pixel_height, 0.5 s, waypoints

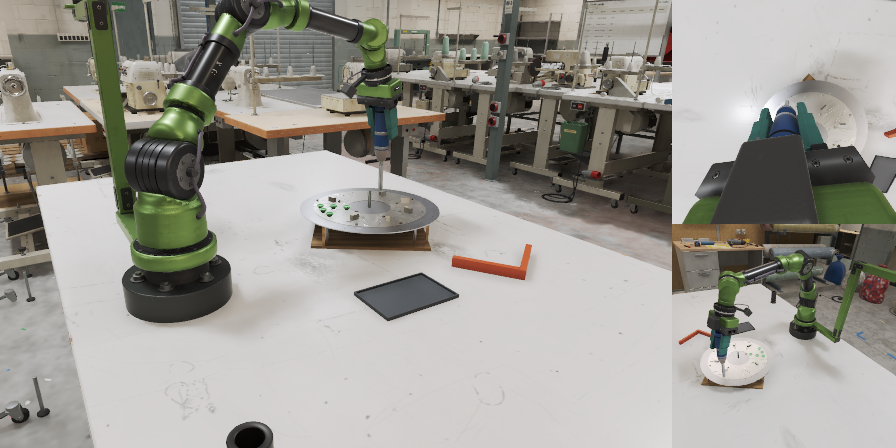R 116 202 1159, 18 96 22, 77 0 -64, 37. Camera 401, 0 35 94, 100 -1 0

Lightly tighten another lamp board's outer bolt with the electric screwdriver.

R383131199499500501464
